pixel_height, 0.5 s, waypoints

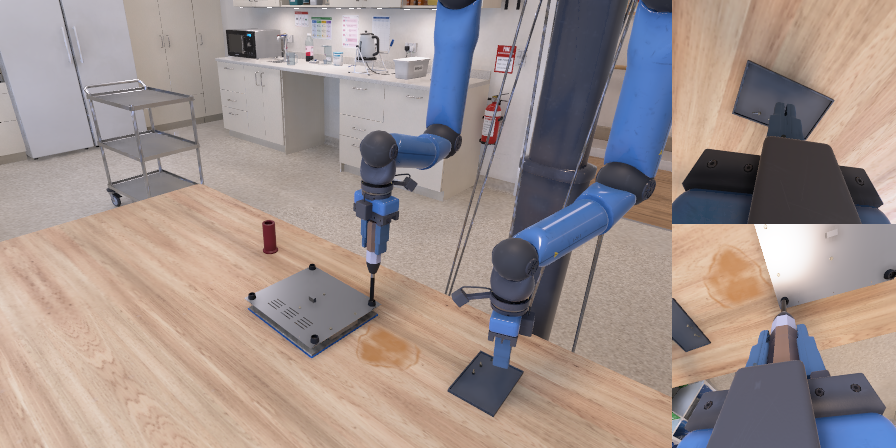R 86 492 902, -1 100 0, -63 0 78, 33. L 322 624 677, 5 100 -2, -46 1 -89, 2. Base. Camera 694, 0 44 90, 100 0 0

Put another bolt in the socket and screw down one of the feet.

R374238216500501500490 L501358070500500500499 B500500500
